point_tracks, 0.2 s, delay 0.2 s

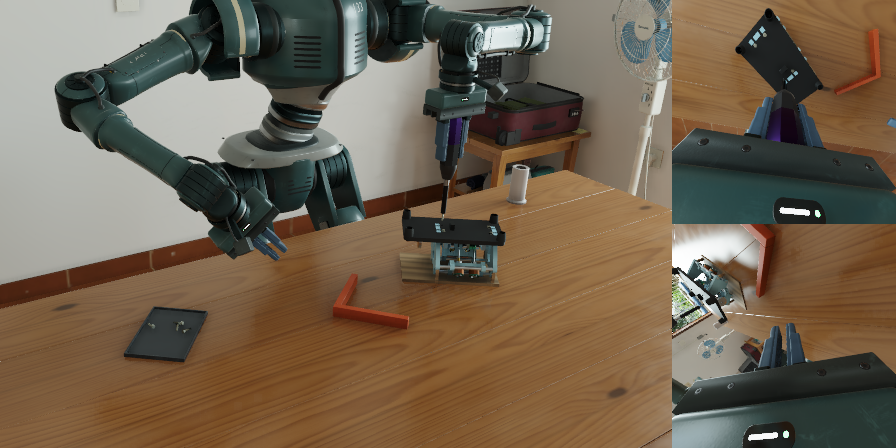R -105 44 1344, 50 48 72, -70 72 1, 8. L 212 -134 1433, -5 91 40, -82 19 -53, 32. Base. Camera 688, 4 -91 -40
0: (234.0, 214.6, 1.258)
1: (280.7, 242.6, 1.344)
2: (269.3, 254.3, 1.344)
10: (455.7, 87.8, 1.385)
11: (438.2, 153.3, 1.419)
12: (458.9, 149.3, 1.447)
base: (0.000, 0.000, 0.000)

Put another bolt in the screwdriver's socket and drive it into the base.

0: (221.2, 217.9, 1.240)
1: (262.2, 261.2, 1.316)
2: (246.9, 265.2, 1.324)
10: (455.3, 88.5, 1.385)
11: (444.5, 152.7, 1.428)
12: (452.5, 151.1, 1.439)
